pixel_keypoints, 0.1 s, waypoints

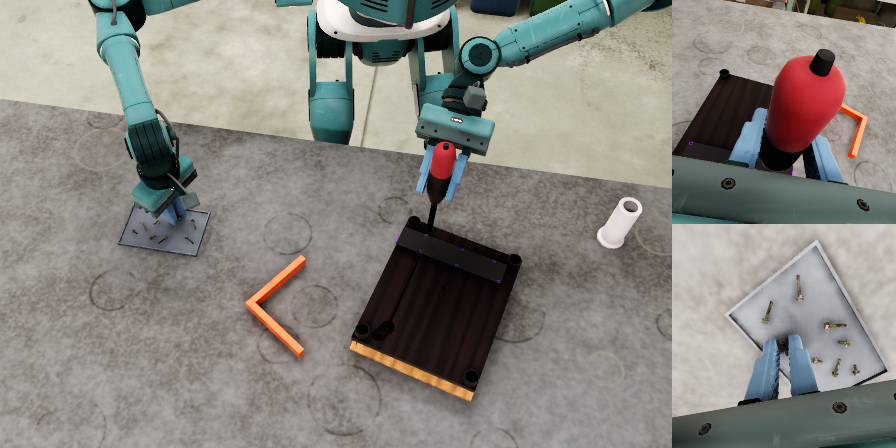R -295 -18 1259, 0 54 84, -55 71 -45, 11. L 153 -52 1044, -31 95 -2, -93 -30 20, 34. Base. Camera 1830, 0 -54 -84

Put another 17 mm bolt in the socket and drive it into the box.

R326426502345477501336492502 L622337501589443497608451502 B500500500
